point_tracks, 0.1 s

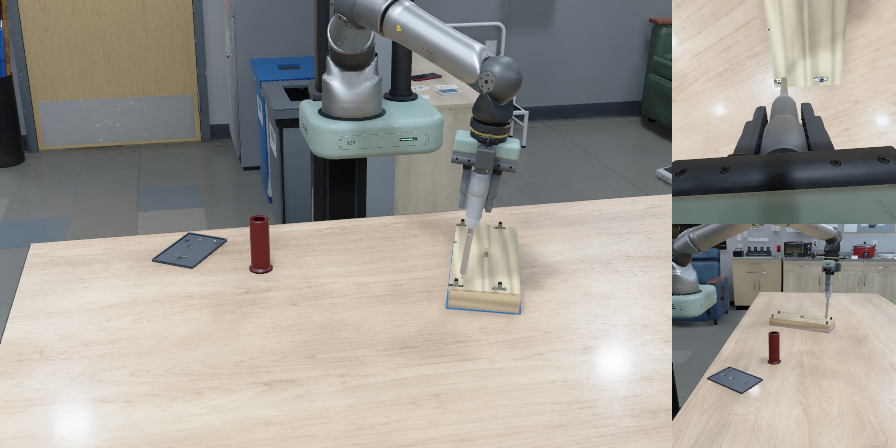R 247 -38 1534, -11 91 41, 98 17 -12, 35. Base. Camera 771, 0 -92 -39
0: (487.1, 137.2, 1.485)
1: (459.5, 198.9, 1.538)
2: (490.6, 204.0, 1.531)
base: (0.000, 0.000, 0.000)

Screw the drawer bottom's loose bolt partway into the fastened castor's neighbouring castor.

0: (486.6, 140.5, 1.481)
1: (461.8, 202.8, 1.533)
2: (487.4, 207.0, 1.527)
